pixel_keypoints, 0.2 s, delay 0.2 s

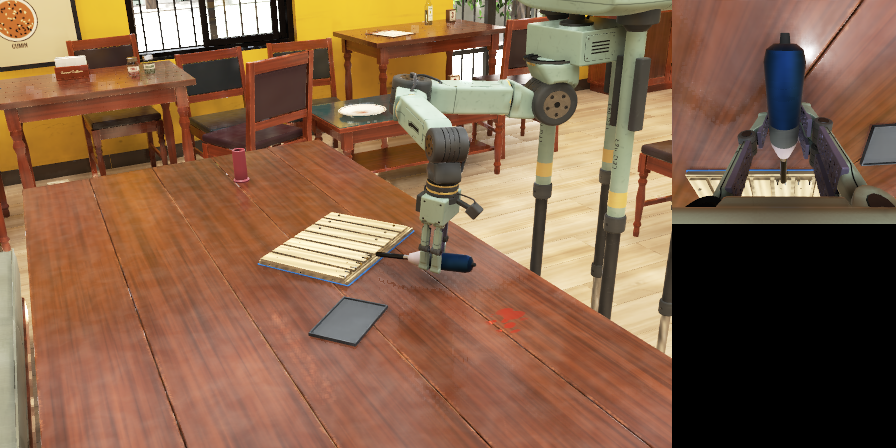R 205 70 1447, -3 90 43, -52 35 -78, 37. Base. Camera 690, -5 -92 -39

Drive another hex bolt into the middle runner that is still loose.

R604473501602546497594558506 B500500500
